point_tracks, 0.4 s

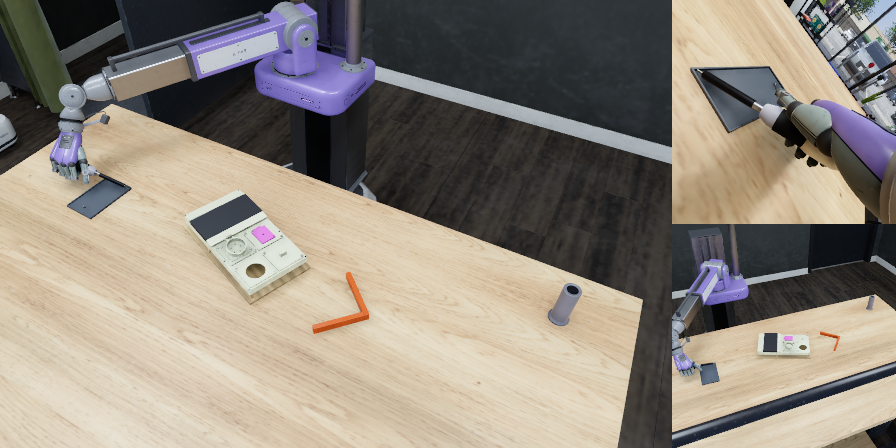R -741 -134 1548, -5 69 72, -14 71 -69, 0, tips 65 96 79, 21 44 87, 5 36 82, -11 33 77, -28 41 73. Base. Camera 1021, 1 -71 -71
0: (66.7, 143.7, 1.462)
1: (81.1, 174.6, 1.555)
2: (77.9, 179.0, 1.541)
3: (0.065, 0.096, 0.079)
4: (0.021, 0.044, 0.087)
5: (0.005, 0.036, 0.082)
6: (-0.011, 0.033, 0.077)
7: (-0.028, 0.041, 0.073)
base: (0.000, 0.000, 0.000)

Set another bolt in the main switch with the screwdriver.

0: (62.2, 136.6, 1.433)
1: (71.5, 167.3, 1.527)
2: (68.6, 171.9, 1.513)
4: (0.021, 0.043, 0.083)
5: (0.005, 0.035, 0.077)
6: (-0.011, 0.033, 0.073)
7: (-0.028, 0.040, 0.072)
